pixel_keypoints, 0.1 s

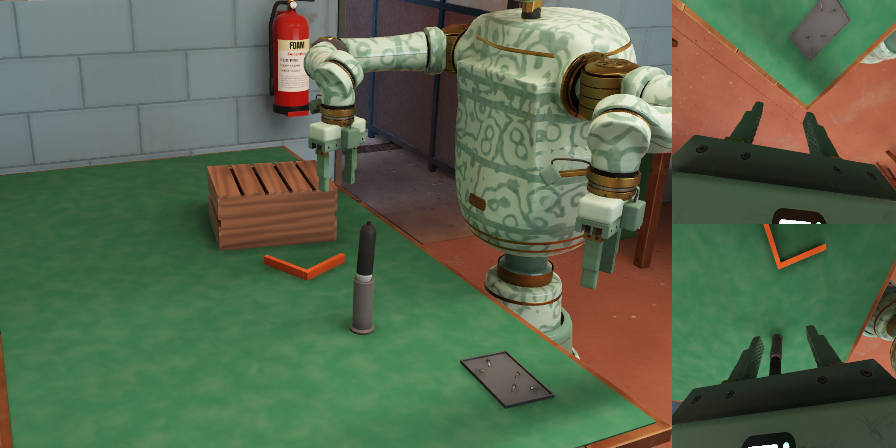R 2 -85 1519, -2 93 38, 71 -25 65, 60. L 374 68 1098, -2 93 37, 62 -28 73, 57. Base. Camera 741, 2 -93 -37

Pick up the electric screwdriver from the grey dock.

R512350467496449466524434470 L771451500769556500749583500
